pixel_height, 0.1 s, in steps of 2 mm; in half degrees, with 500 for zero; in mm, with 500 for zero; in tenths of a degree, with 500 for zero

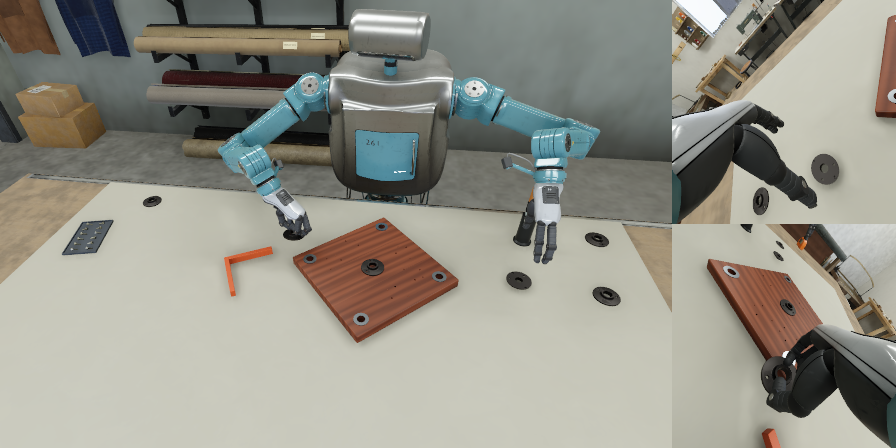R -137 724 858, -3 100 2, 79 3 -61, 12, tips 17 29 107, 18 65 107, 6 45 63. L 437 648 719, 0 100 0, 9 0 100, 96, tips 15 12 123, 21 -106 124, 4 -106 125. Base. Camera 1550, -2 63 78, 100 3 0

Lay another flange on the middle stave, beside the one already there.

R307232413500485500488t501506497i501495498m500500500 L532240451500500500500 B500500500
